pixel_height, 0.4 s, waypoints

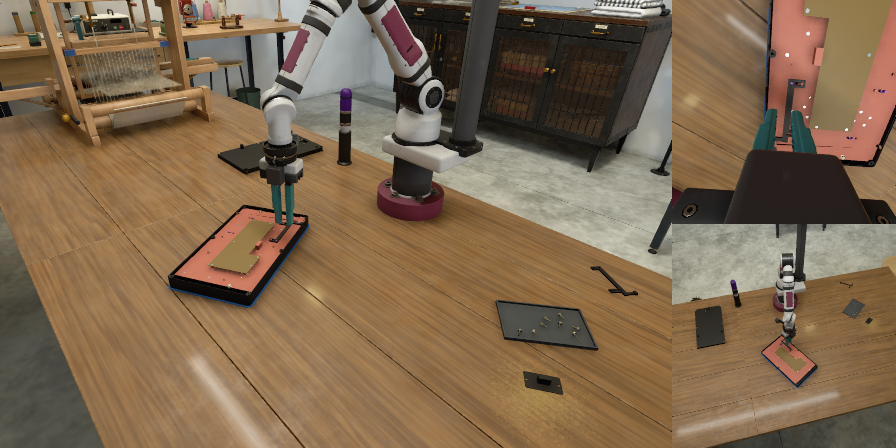R -108 475 810, 0 100 0, -95 0 30, 15. Camera 538, 1 52 86, 100 -1 0

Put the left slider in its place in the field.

R323247063500490500507
